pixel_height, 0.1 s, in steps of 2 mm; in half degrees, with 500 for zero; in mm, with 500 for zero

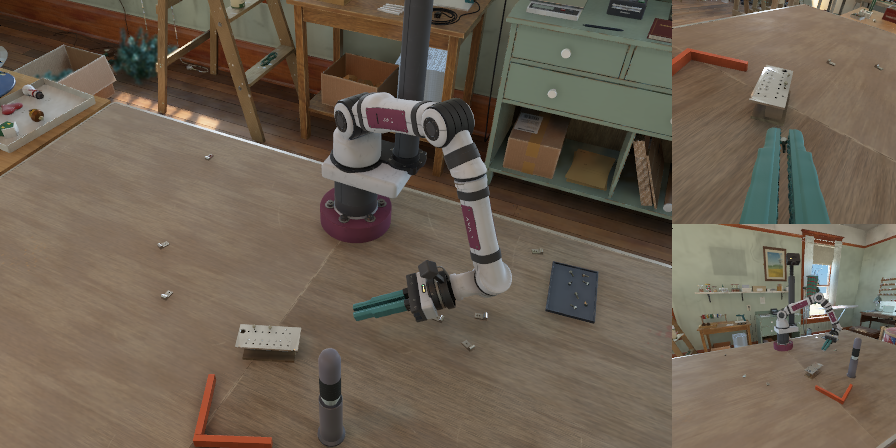R 39 863 722, -93 37 1, -3 -10 99, 6. Camera 1718, -1 67 75, 100 1 0

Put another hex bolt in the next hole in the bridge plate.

R334311425491507515494
